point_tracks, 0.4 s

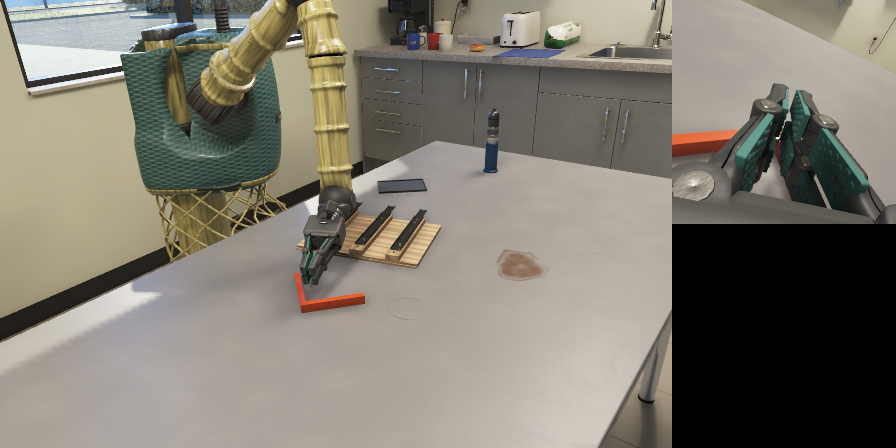R -52 95 1092, -24 65 -72, -96 -6 26, 6. Base. Camera 1374, -6 -91 -42
0: (324.4, 230.8, 1.178)
1: (315.7, 270.1, 1.088)
2: (303.4, 269.0, 1.095)
base: (0.000, 0.000, 0.000)

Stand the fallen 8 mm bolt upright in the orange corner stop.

0: (323.6, 233.3, 1.175)
1: (313.2, 272.5, 1.085)
2: (303.8, 271.6, 1.091)
